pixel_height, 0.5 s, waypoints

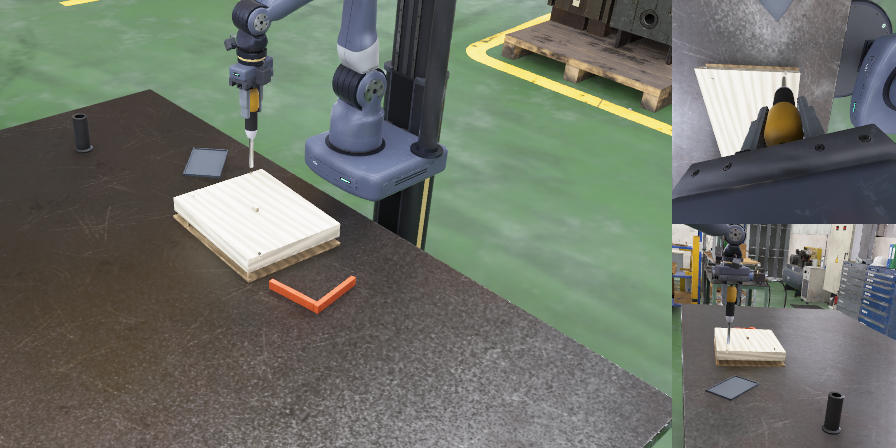R -155 829 1794, 0 100 0, 52 0 85, 36. Base. Camera 1062, 3 54 84, 100 -5 0

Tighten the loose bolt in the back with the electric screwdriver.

R255137255500467500464
